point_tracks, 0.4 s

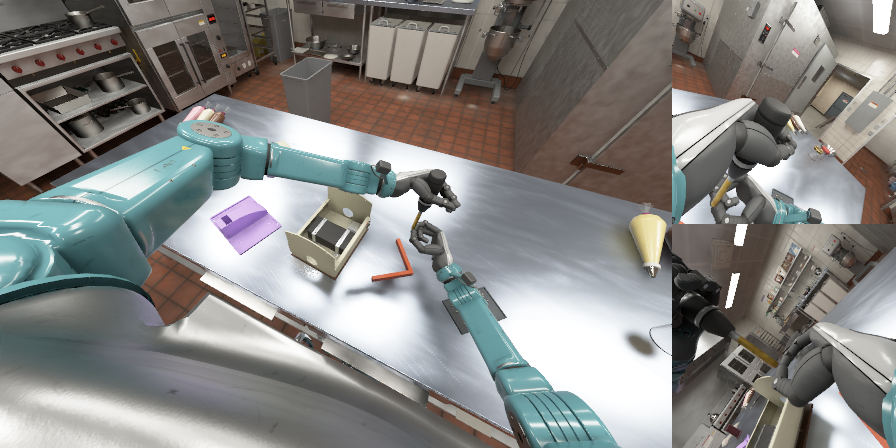R 207 15 629, -88 -46 14, 46 -72 52, 0, tips 19 41 106, 20 53 108, 7 45 64. L 253 -42 488, 71 67 -22, -69 60 -40, 0, tips 15 -44 122, 21 -48 125, 5 -41 121. Base. Head 25 53. Camera 669, 0 -61 -80
0: (449.1, 248.5, 0.613)
1: (407.6, 230.9, 0.624)
2: (409.7, 225.7, 0.634)
3: (0.019, 0.041, 0.106)
4: (0.020, 0.053, 0.108)
5: (0.007, 0.045, 0.064)
10: (408.3, 169.5, 0.514)
11: (448.8, 206.4, 0.484)
12: (453.3, 201.2, 0.492)
13: (0.015, -0.044, 0.122)
14: (0.021, -0.048, 0.125)
15: (0.005, -0.041, 0.121)
base: (0.000, 0.000, 0.000)
head: (0.439, 0.921)

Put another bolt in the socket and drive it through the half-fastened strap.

0: (449.2, 248.5, 0.613)
1: (407.7, 230.9, 0.624)
2: (409.7, 225.6, 0.634)
3: (0.019, 0.043, 0.104)
4: (0.020, 0.050, 0.106)
5: (0.007, 0.044, 0.065)
10: (410.4, 164.2, 0.504)
11: (451.7, 201.8, 0.474)
12: (456.2, 196.6, 0.482)
13: (0.029, -0.075, 0.105)
14: (0.017, -0.013, 0.101)
15: (0.005, -0.035, 0.117)
head: (0.437, 0.921)
